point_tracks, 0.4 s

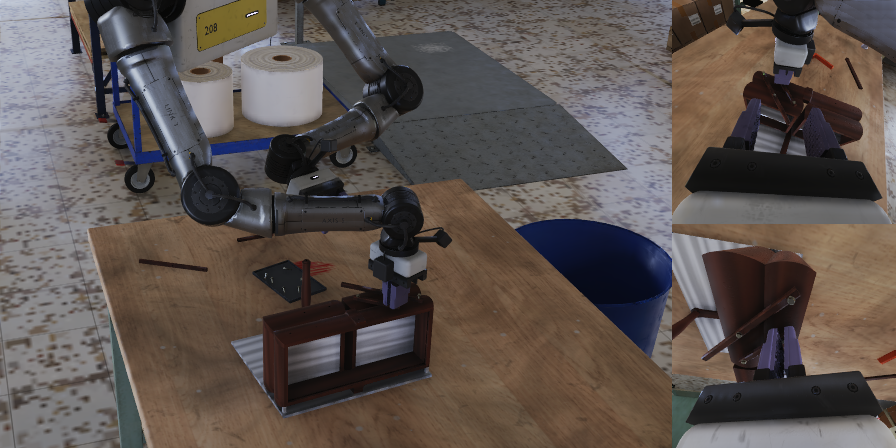R 108 133 1893, -3 88 47, 70 35 -63, 6. L 3 -12 1962, 59 66 -46, -76 28 -58, 54. Base. Camera 1174, 2 -89 -46
0: (398.3, 238.6, 1.837)
1: (389.4, 293.9, 1.902)
2: (399.9, 299.6, 1.885)
10: (299.9, 175.6, 2.016)
11: (321.6, 222.4, 1.940)
12: (351.7, 211.4, 1.983)
base: (0.000, 0.000, 0.000)

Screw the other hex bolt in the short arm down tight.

0: (397.0, 239.0, 1.838)
1: (385.9, 292.5, 1.907)
2: (401.6, 301.8, 1.880)
10: (299.9, 175.4, 2.016)
11: (321.6, 222.2, 1.940)
12: (351.7, 211.2, 1.983)
